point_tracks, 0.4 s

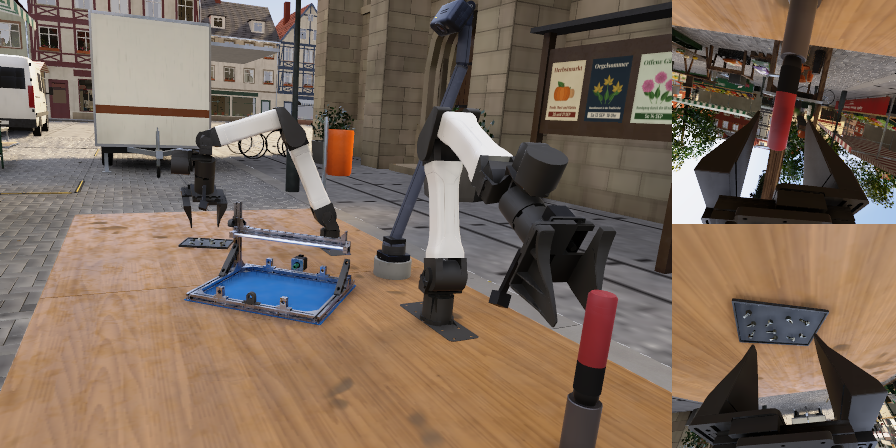R -394 -1 1489, -17 84 51, -93 3 -37, 75. L 298 117 626, 16 61 -78, 98 1 21, 60. Camera 408, 5 -98 -21
0: (205.4, 187.6, 1.428)
1: (219.9, 222.2, 1.507)
2: (187.4, 223.2, 1.472)
10: (527.4, 253.3, 0.719)
11: (598.9, 314.6, 0.634)
12: (543.4, 316.6, 0.618)

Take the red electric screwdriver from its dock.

0: (205.3, 187.6, 1.428)
1: (219.9, 222.2, 1.507)
2: (187.4, 223.2, 1.472)
10: (534.4, 265.5, 0.702)
11: (608.3, 330.6, 0.617)
12: (551.2, 333.0, 0.601)
